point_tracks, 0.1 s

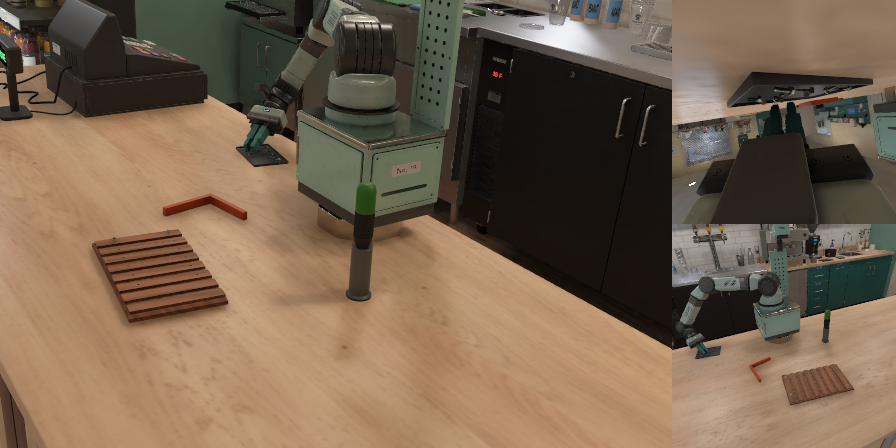R -226 -209 2144, -40 78 -48, 90 23 -38, 10. Camera 736, 6 -91 -41
0: (270.1, 112.6, 2.202)
1: (245.5, 143.6, 2.149)
2: (255.2, 145.7, 2.138)

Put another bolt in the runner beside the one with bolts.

0: (269.8, 114.6, 2.203)
1: (245.2, 145.6, 2.151)
2: (254.9, 147.8, 2.139)
